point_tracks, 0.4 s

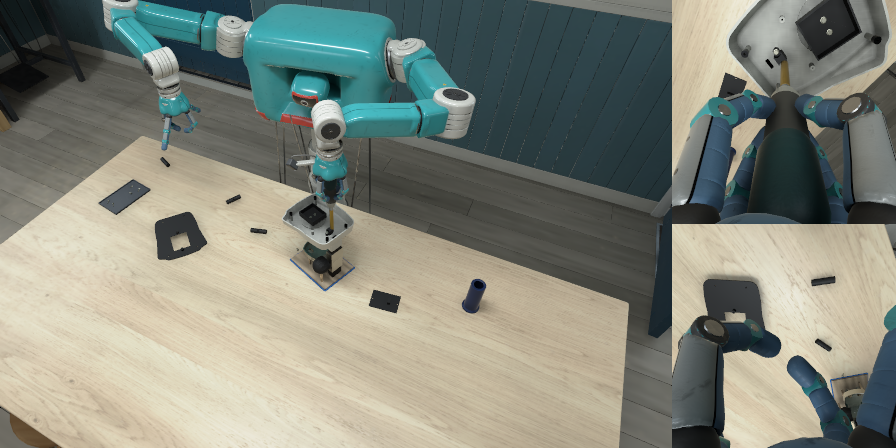R -452 -274 1314, 1 67 74, 96 21 -21, 12, tips 0 -12 111, 96 0 109, 0 13 112, -95 0 109. L -12 -77 1104, 2 66 75, -80 -44 41, 22, tips 0 20 122, 17 0 122, 0 -16 123, -18 0 123. Base. Camera 1079, -1 -67 -74
0: (170.2, 94.3, 1.225)
1: (177.2, 129.5, 1.317)
2: (186.7, 131.3, 1.310)
3: (0.000, -0.012, 0.111)
4: (0.096, 0.000, 0.109)
5: (0.000, 0.013, 0.112)
6: (-0.095, 0.000, 0.109)
10: (328.7, 154.6, 1.014)
11: (323.5, 188.6, 1.113)
12: (337.0, 195.7, 1.096)
13: (0.000, 0.020, 0.122)
14: (0.017, 0.000, 0.122)
15: (0.000, -0.016, 0.123)
16: (-0.018, 0.000, 0.123)
base: (0.000, 0.000, 0.000)

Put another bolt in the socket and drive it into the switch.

0: (170.3, 94.3, 1.225)
1: (177.2, 129.5, 1.317)
2: (186.8, 131.3, 1.310)
6: (-0.096, 0.000, 0.109)
10: (328.6, 153.4, 1.012)
11: (325.6, 188.9, 1.108)
12: (334.5, 193.5, 1.096)
13: (0.002, -0.003, 0.108)
14: (-0.014, 0.002, 0.101)
15: (0.008, 0.017, 0.098)
16: (0.010, 0.002, 0.105)
